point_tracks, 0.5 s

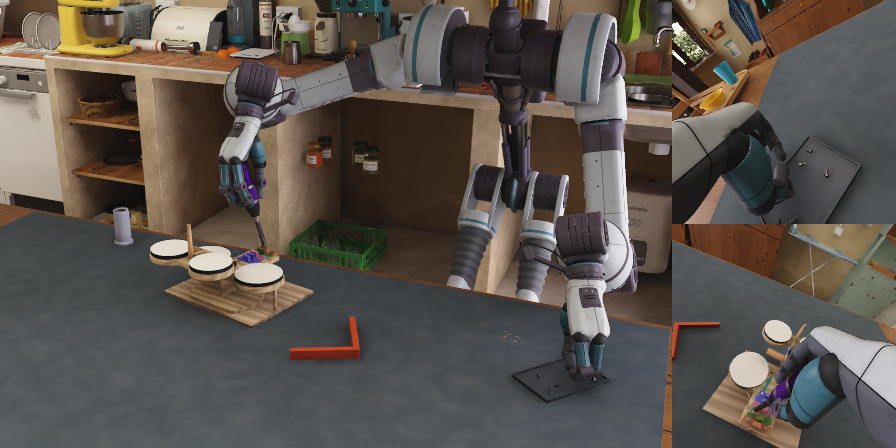R -186 -63 1715, 18 91 37, -58 40 -71, 24, tips 21 35 153, 34 78 154, 9 82 154. L 424 268 1394, -4 94 34, -4 -34 94, 0, tips 24 -45 133, 27 -72 135, 8 -54 93. Base. Camera 1547, 0 -93 -37
0: (237.7, 142.0, 1.671)
1: (256.7, 190.3, 1.731)
2: (243.5, 197.9, 1.700)
3: (0.021, 0.035, 0.153)
4: (0.034, 0.078, 0.154)
5: (0.009, 0.082, 0.154)
10: (583.1, 312.8, 1.353)
11: (571.5, 370.8, 1.403)
12: (575.2, 376.7, 1.384)
13: (0.024, -0.045, 0.133)
14: (0.027, -0.072, 0.135)
15: (0.008, -0.054, 0.093)
base: (0.000, 0.000, 0.000)

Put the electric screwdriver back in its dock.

0: (237.4, 143.0, 1.666)
1: (256.3, 192.6, 1.718)
2: (244.2, 196.8, 1.708)
3: (0.022, 0.057, 0.146)
4: (0.032, 0.071, 0.152)
5: (0.008, 0.068, 0.148)
10: (583.4, 313.0, 1.353)
11: (571.8, 371.0, 1.403)
12: (575.4, 376.9, 1.384)
14: (0.027, -0.071, 0.135)
15: (0.009, -0.055, 0.093)
